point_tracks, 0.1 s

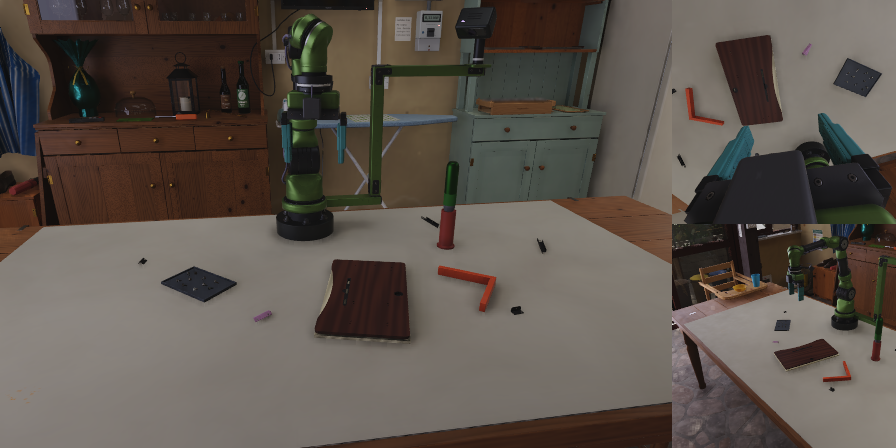R -42 -134 891, 0 93 36, -100 -2 5, 93. Camera 507, 0 -93 -36
0: (312.9, 91.6, 0.848)
1: (342.4, 155.3, 0.888)
2: (285.2, 154.4, 0.894)

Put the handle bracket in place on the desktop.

0: (303.9, 114.5, 0.848)
1: (323.5, 177.6, 0.885)
2: (287.2, 175.5, 0.899)
